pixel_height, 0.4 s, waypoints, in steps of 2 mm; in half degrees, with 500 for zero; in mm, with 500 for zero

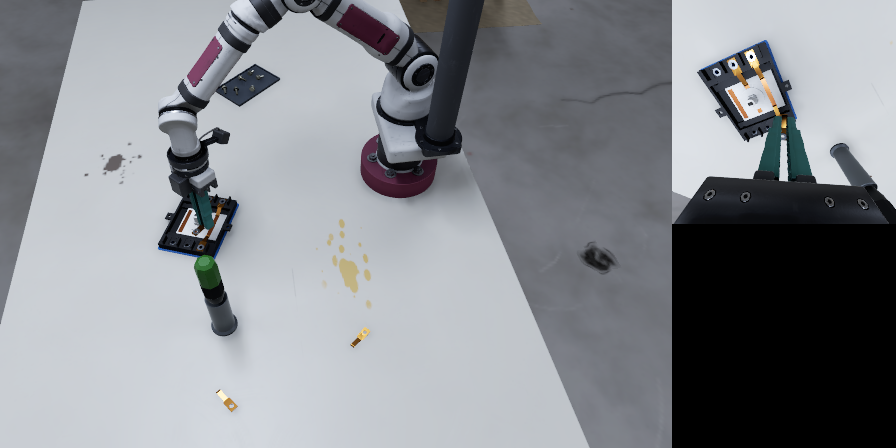R -250 827 661, 2 100 -10, 77 -8 -63, 7. Camera 1661, 0 78 62, 100 -1 0

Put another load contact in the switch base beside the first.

R190222406496453502493
